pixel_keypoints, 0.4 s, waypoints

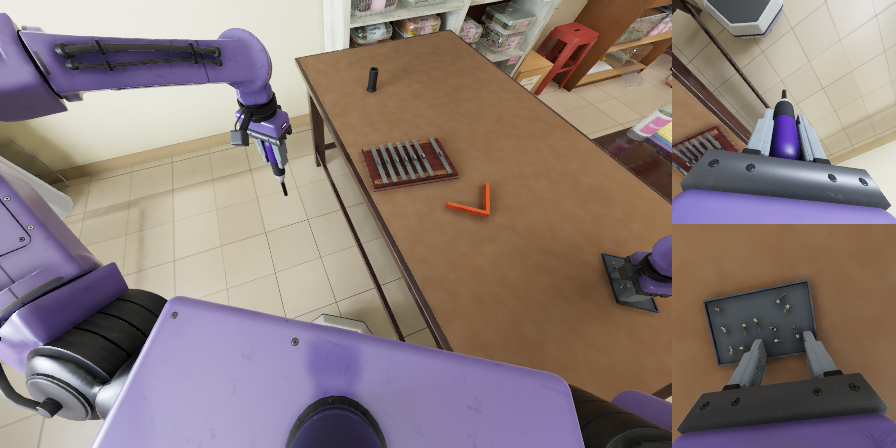R 785 170 620, 33 52 78, -25 85 -46, 54. L -146 -158 547, -1 48 88, -91 -37 20, 31. Base. Camera 645, 0 -48 -88

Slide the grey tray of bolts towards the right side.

R806566507769570506777610507 L425332498432397497446405500 B500500499
